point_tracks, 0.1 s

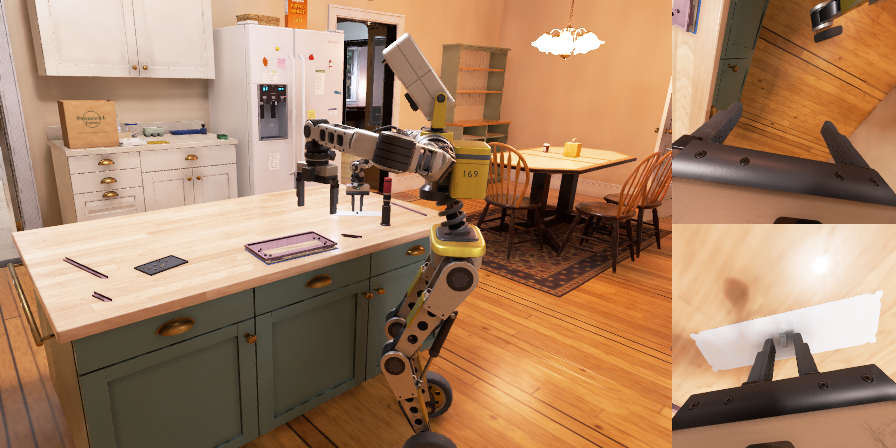R 102 -73 2244, -2 96 29, -100 0 -6, 26. L -54 -51 1296, -2 96 29, 77 20 -60, 110. Base. Camera 620, 2 -95 -30
0: (356.8, 183.8, 2.209)
1: (360.8, 207.9, 2.246)
2: (351.3, 207.9, 2.243)
10: (316.2, 162.5, 1.260)
11: (333.5, 209.1, 1.257)
12: (298.9, 200.9, 1.335)
base: (0.000, 0.000, 0.000)

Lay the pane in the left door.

0: (356.9, 185.5, 2.210)
1: (360.8, 209.6, 2.247)
2: (351.3, 209.6, 2.244)
10: (316.1, 162.4, 1.260)
11: (333.5, 209.1, 1.257)
12: (298.8, 200.8, 1.334)
